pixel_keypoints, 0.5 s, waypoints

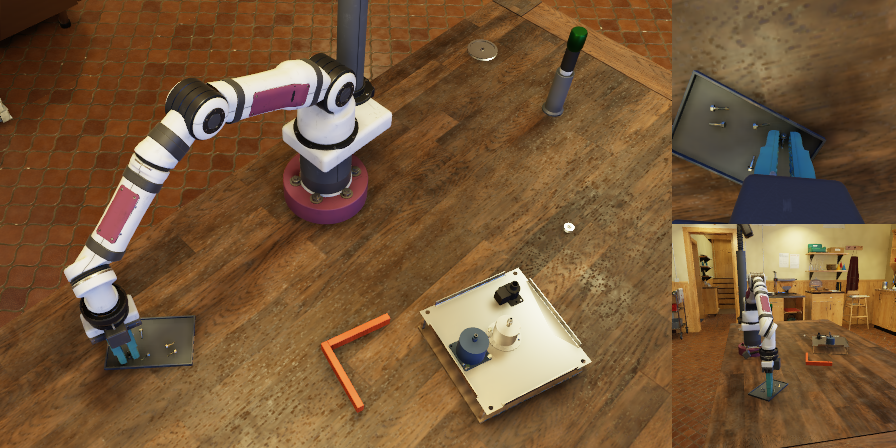R -353 221 1216, -1 61 79, -89 36 -29, 10. Camera 1880, 2 -61 -79

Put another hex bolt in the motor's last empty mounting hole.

R276638500299687500286695501
